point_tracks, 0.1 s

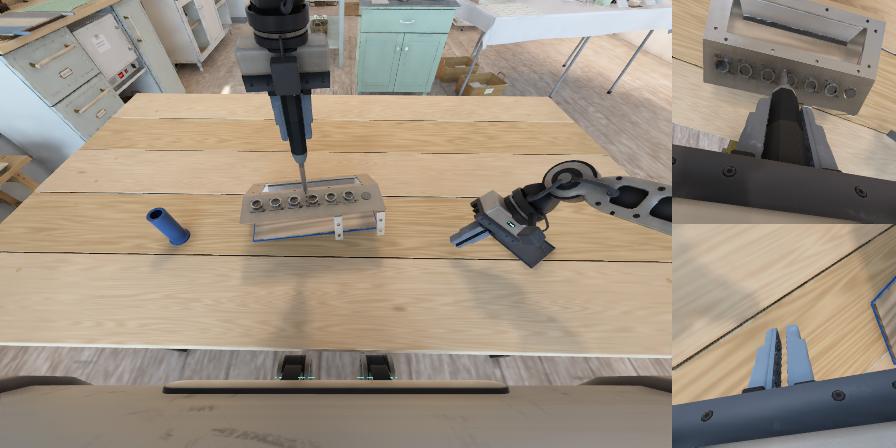R 278 37 516, -51 51 70, -84 -48 -27, 7. L -66 -155 376, 0 57 82, 99 -10 8, 28. Base. Head 0 55. Camera 492, 0 -57 -82
0: (513.5, 210.7, 0.433)
1: (461.8, 242.2, 0.520)
2: (453.4, 236.6, 0.513)
10: (281.4, 40.0, 0.277)
11: (309.7, 128.4, 0.378)
12: (280.5, 130.4, 0.374)
base: (0.000, 0.000, 0.000)
head: (0.000, 0.961)

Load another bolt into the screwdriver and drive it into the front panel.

0: (516.5, 205.7, 0.434)
1: (466.8, 239.7, 0.521)
2: (457.4, 231.8, 0.520)
10: (282.1, 44.0, 0.281)
11: (301.6, 131.2, 0.380)
12: (289.4, 132.0, 0.379)
